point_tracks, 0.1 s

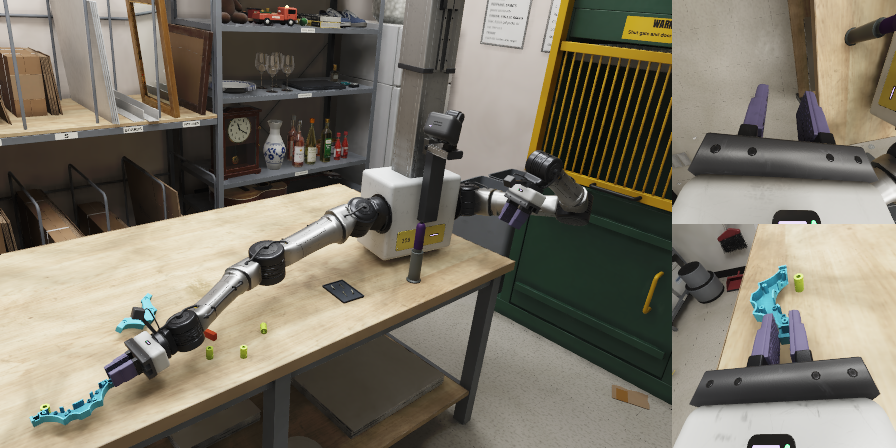R -474 321 1143, -72 43 -54, -68 -32 65, 15. L 494 -10 1511, -46 86 21, -36 -40 84, 36. Base. Camera 834, 7 -92 -39
0: (164.0, 342.4, 1.208)
1: (117.0, 377.3, 1.132)
2: (110.4, 369.0, 1.154)
10: (532.4, 182.1, 1.486)
11: (503.4, 215.6, 1.535)
12: (516.0, 223.3, 1.488)
base: (0.000, 0.000, 0.000)

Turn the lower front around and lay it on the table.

0: (164.4, 347.1, 1.212)
1: (116.2, 380.3, 1.141)
2: (112.3, 375.5, 1.154)
10: (532.4, 182.2, 1.486)
11: (503.4, 215.6, 1.535)
12: (516.0, 223.4, 1.488)
